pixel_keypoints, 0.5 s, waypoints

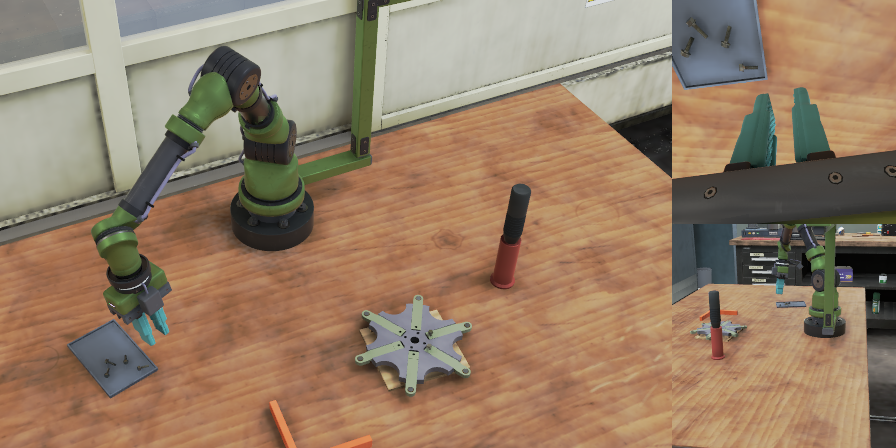R -310 182 1568, 15 74 65, 68 -56 48, 19. Camera 1290, 3 -73 -68

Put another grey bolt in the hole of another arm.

R266605504271688504280667507
